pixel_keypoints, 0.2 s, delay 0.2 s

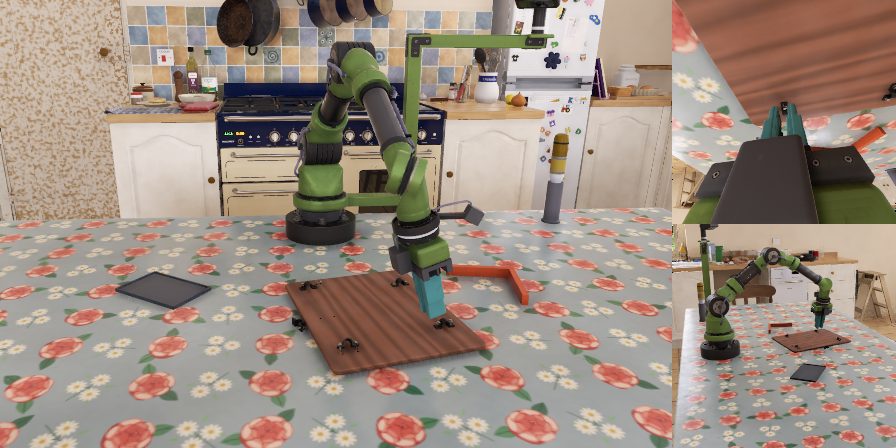R 150 127 855, 23 90 37, -31 -29 90, 12. Camera 433, 1 -95 -31

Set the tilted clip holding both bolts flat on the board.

R575511478600627463574606493
